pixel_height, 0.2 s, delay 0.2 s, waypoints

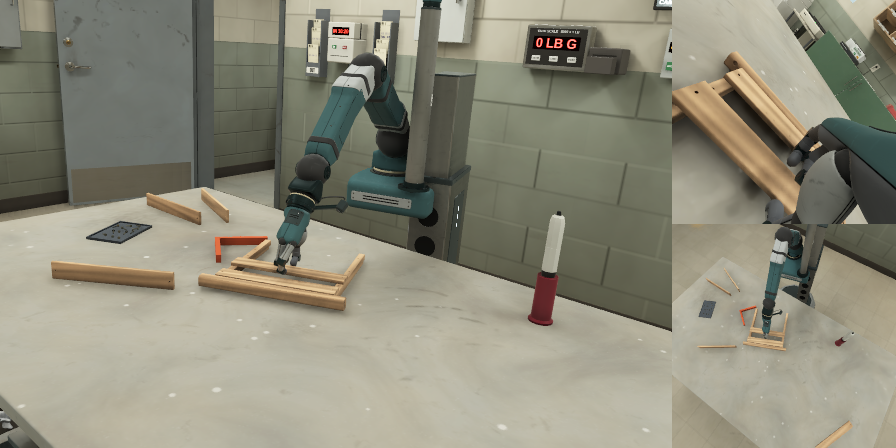R -78 481 1198, -11 99 0, -30 -3 -95, 27, tips 16 18 107, 16 76 107, 6 43 74. Base. Camera 501, 2 29 96, 100 -6 0

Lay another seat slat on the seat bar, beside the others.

R296269025474510498501t500500500i500500500m500500499 B500500499
